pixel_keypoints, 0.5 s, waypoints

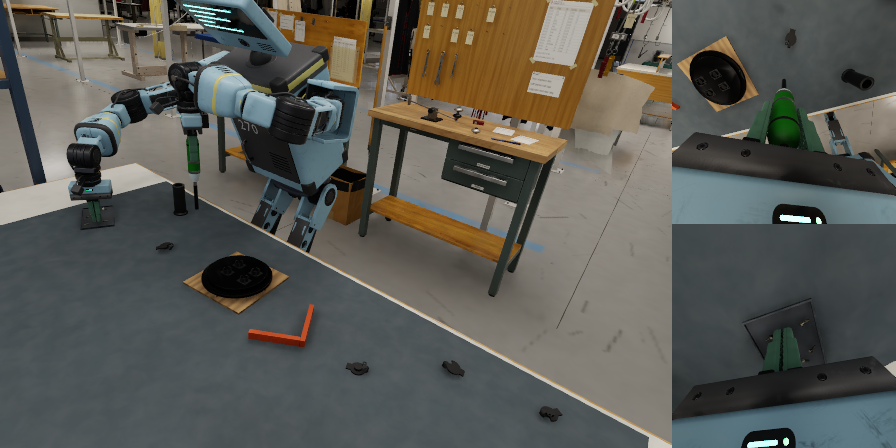R -768 -21 1347, -9 88 47, -94 8 -33, 2. L -397 -194 1169, -9 88 47, -37 -47 80, 33. Base. Camera 1466, 10 -88 -47

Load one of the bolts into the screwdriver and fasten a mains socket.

R265427492280481480277481487 L354330500358392489357396511
